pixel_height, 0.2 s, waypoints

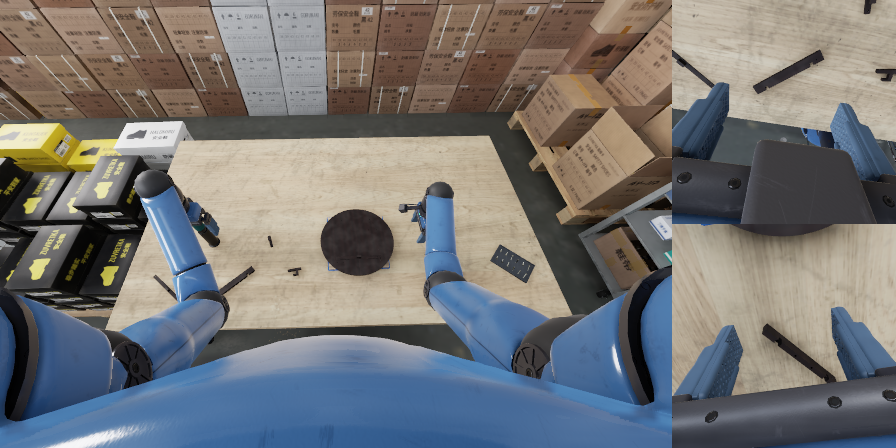R 309 844 461, -1 100 0, -7 0 100, 80. L -426 699 379, 0 100 1, 100 0 2, 94. Base. Camera 994, 0 87 50, 100 0 0

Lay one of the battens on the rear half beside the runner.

R421228153500500500500 L198230295 B500500500
